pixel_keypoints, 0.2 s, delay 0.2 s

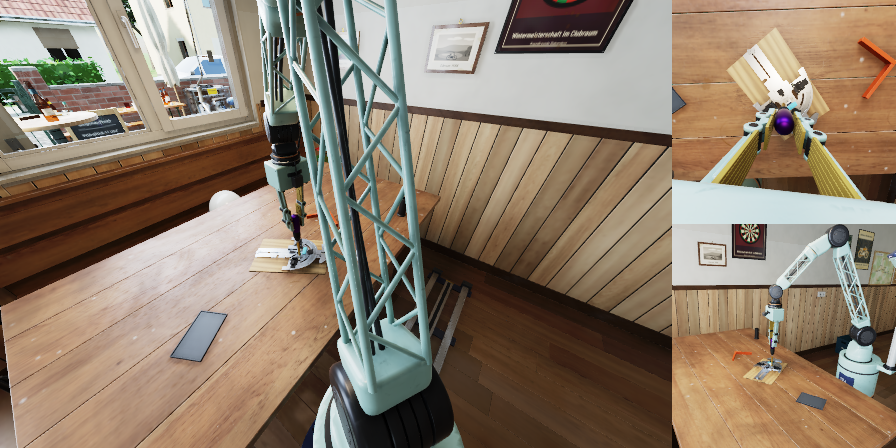R -154 -8 846, 0 80 60, 74 -41 54, 34. Base. Head -56 37. Camera 1456, 0 -80 -60

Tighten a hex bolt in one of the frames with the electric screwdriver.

R453446466454491481459488459
